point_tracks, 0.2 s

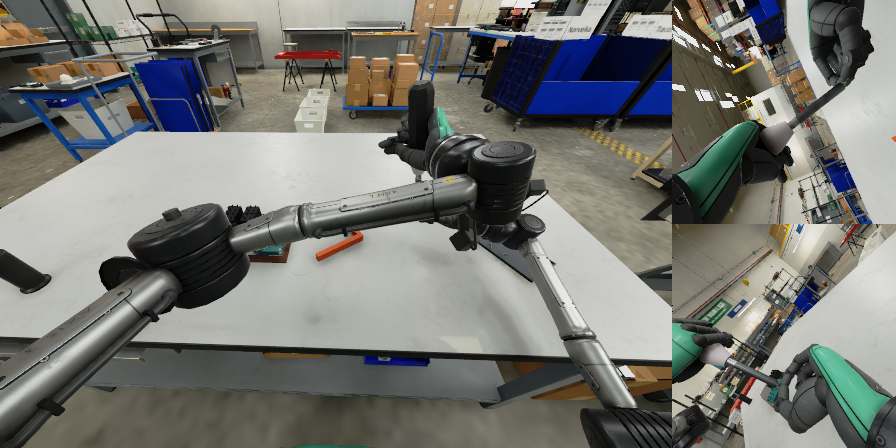R 165 -30 472, -95 16 -27, -31 -65 69, 0, tips 18 40 107, 19 52 108, 7 45 63, -10 42 56, -22 42 51. L 94 -140 406, -70 -28 66, -67 56 -48, 0, tips 16 -63 116, 22 -47 118, 5 -31 116, -9 -36 73, -23 -36 70. Base. Head 2 29. Camera 433, -1 -73 -69
0: (458.9, 200.8, 0.504)
1: (416.0, 211.5, 0.465)
2: (410.7, 205.7, 0.479)
3: (0.018, 0.040, 0.107)
4: (0.019, 0.052, 0.108)
5: (0.007, 0.045, 0.063)
6: (-0.010, 0.042, 0.056)
7: (-0.022, 0.042, 0.051)
10: (456.7, 150.4, 0.327)
11: (383.5, 148.2, 0.401)
12: (389.7, 143.8, 0.411)
13: (0.016, -0.063, 0.116)
14: (0.022, -0.047, 0.118)
15: (0.005, -0.031, 0.116)
16: (-0.009, -0.036, 0.073)
17: (-0.023, -0.036, 0.070)
base: (0.000, 0.000, 0.000)
head: (0.027, 0.505)

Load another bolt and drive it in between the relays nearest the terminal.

0: (458.9, 200.8, 0.504)
1: (415.9, 211.6, 0.464)
2: (410.7, 205.8, 0.478)
3: (0.019, 0.053, 0.098)
4: (0.022, 0.038, 0.099)
6: (-0.011, 0.042, 0.056)
7: (-0.021, 0.042, 0.051)
10: (460.6, 149.3, 0.327)
11: (386.4, 145.8, 0.399)
12: (392.7, 141.9, 0.410)
13: (0.024, -0.073, 0.109)
14: (0.019, -0.036, 0.112)
15: (0.004, -0.032, 0.116)
16: (-0.010, -0.040, 0.066)
17: (-0.021, -0.039, 0.059)
